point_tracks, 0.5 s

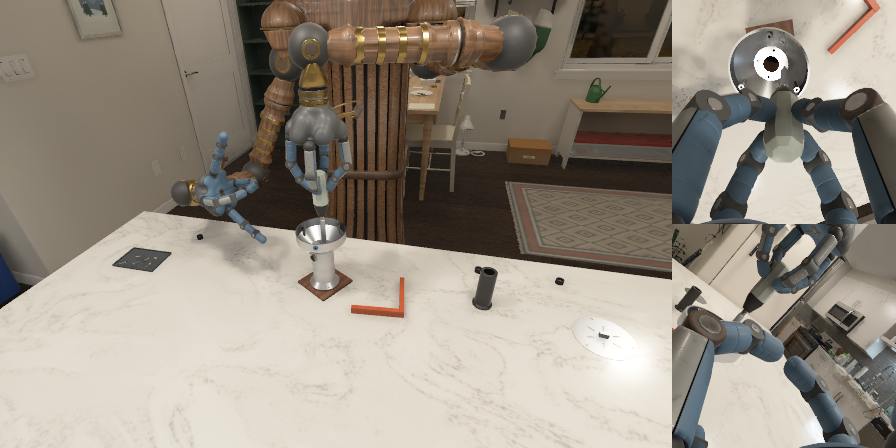R -226 -85 920, 82 4 -57, -52 47 -71, 9, tips 0 -14 163, 146 0 158, 0 14 163, -146 0 157. L -38 -93 817, 4 85 53, 98 7 -19, 27, tips 0 23 177, 23 0 178, 0 -24 178, -23 1 178. Base. Camera 1434, -5 -85 -53
0: (218.2, 191.0, 0.989)
1: (251.3, 188.1, 0.931)
2: (243.7, 192.6, 0.910)
3: (0.000, -0.014, 0.163)
4: (0.146, 0.000, 0.158)
5: (0.000, 0.014, 0.163)
6: (-0.146, 0.000, 0.157)
10: (315.0, 131.2, 0.753)
11: (328.7, 183.1, 0.813)
12: (308.7, 182.1, 0.821)
13: (0.000, 0.023, 0.177)
14: (0.023, 0.000, 0.178)
15: (0.000, -0.024, 0.178)
16: (-0.023, 0.001, 0.178)
base: (0.000, 0.000, 0.000)

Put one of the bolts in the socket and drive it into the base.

0: (218.2, 191.0, 0.989)
1: (251.4, 188.0, 0.931)
2: (243.7, 192.5, 0.910)
4: (0.145, 0.000, 0.158)
5: (0.000, 0.013, 0.162)
6: (-0.145, 0.000, 0.158)
10: (315.3, 132.8, 0.757)
11: (325.8, 184.3, 0.817)
12: (312.1, 183.5, 0.823)
13: (-0.002, 0.000, 0.163)
14: (-0.002, 0.002, 0.163)
15: (-0.004, 0.007, 0.158)
16: (0.009, 0.000, 0.158)
